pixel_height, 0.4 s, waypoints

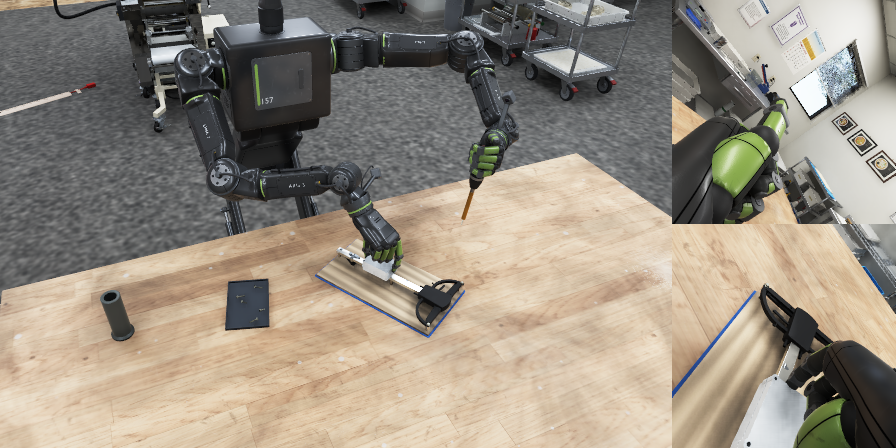R 114 849 937, -2 100 -3, 80 0 -61, 38, tips 15 11 124, 15 82 125, 6 45 63, -11 44 55, -21 42 51. L 277 588 1004, -92 -13 -37, -38 9 92, 0, tips 55 -100 78, 22 -39 69, 5 -32 61, -11 -30 59, -28 -42 73. Base. Camera 907, 0 62 79, 100 -1 0

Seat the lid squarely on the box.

R380260057500500500485t500511499i502490499m500500500r500499500l500500500 L461150319500500499500t499500500i500500496m500499496r500499496l500500499 B500500500
